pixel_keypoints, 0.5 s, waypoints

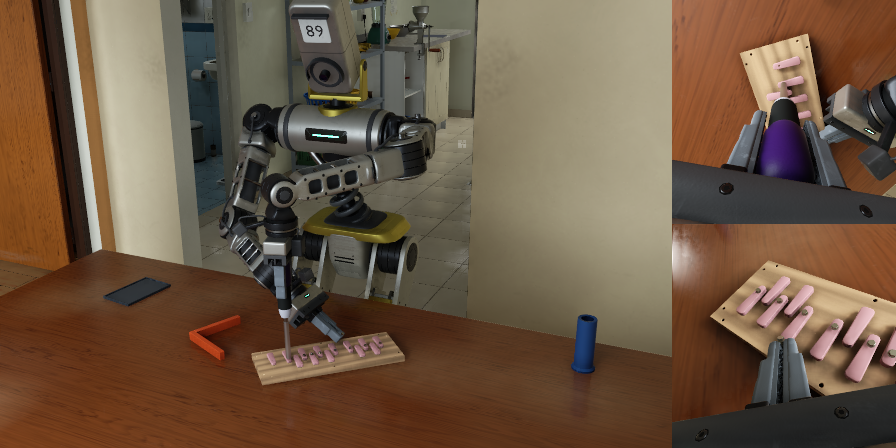R 2 246 1721, 74 65 -19, -48 30 -83, 2. L -107 132 1592, 2 95 32, 20 -32 93, 34. Base. Camera 829, -2 -94 -33

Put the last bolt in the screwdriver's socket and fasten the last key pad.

R461613501503663503497671500 L445508498450583496445596502 B500500500
